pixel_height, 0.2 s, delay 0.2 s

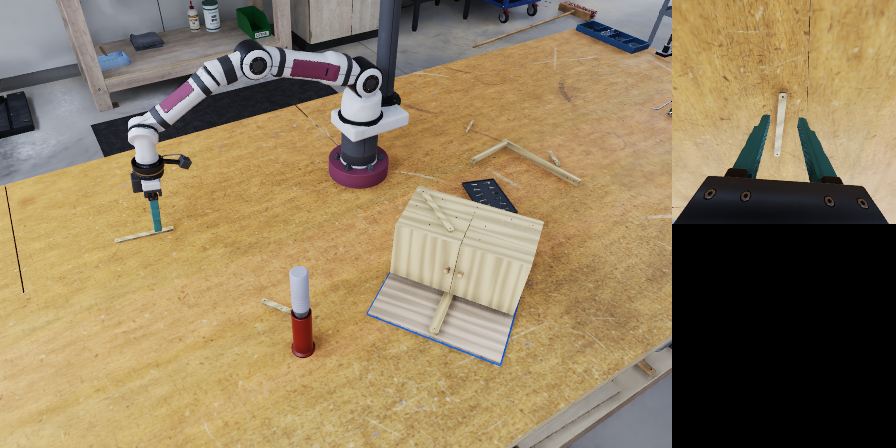R -432 836 938, -10 99 -4, 36 -1 -93, 40. Camera 880, 1 67 74, 100 -1 0

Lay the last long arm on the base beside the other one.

R155220042500500500487
